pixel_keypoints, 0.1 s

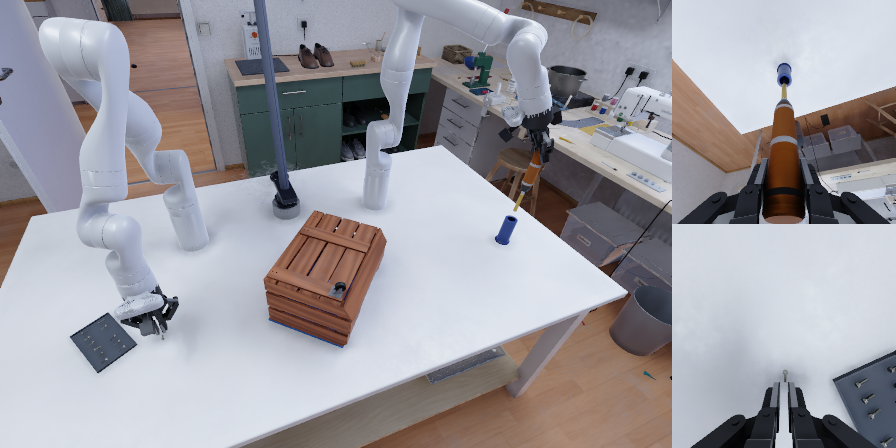R -440 251 869, -3 77 64, -90 25 -34, 8. L 580 -201 991, 44 69 57, 2 -64 76, 31. Camera 807, 3 -77 -64

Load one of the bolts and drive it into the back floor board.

R307606509331648509316656506 L698336499701389488705395511
